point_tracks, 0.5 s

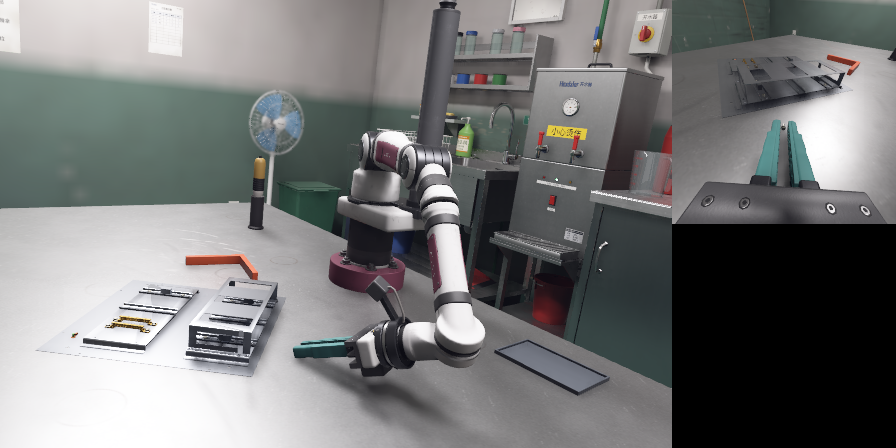R -47 191 787, -83 18 52, 51 -14 85, 10. Camera 376, 10 -97 -22
0: (372.9, 343.5, 0.724)
1: (298.9, 351.7, 0.774)
2: (309.8, 344.8, 0.800)

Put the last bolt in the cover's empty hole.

0: (372.8, 342.1, 0.724)
1: (298.8, 350.4, 0.774)
2: (309.7, 343.6, 0.800)
